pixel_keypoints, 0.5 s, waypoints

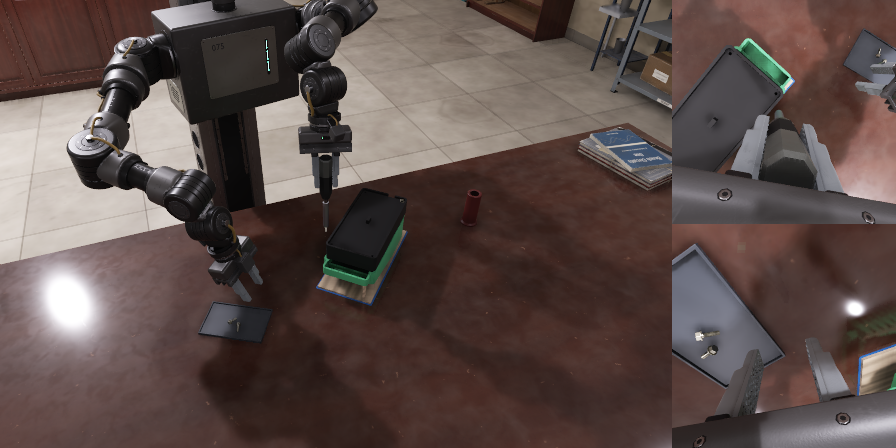R -196 149 1169, 32 72 62, 42 -69 59, 42. L -22 -94 1115, 1 90 44, -100 5 -8, 29. Base. Camera 922, 0 -77 -64

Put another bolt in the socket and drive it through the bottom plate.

R392560469394624481419607465 L491361494487440495496439493 B500500500
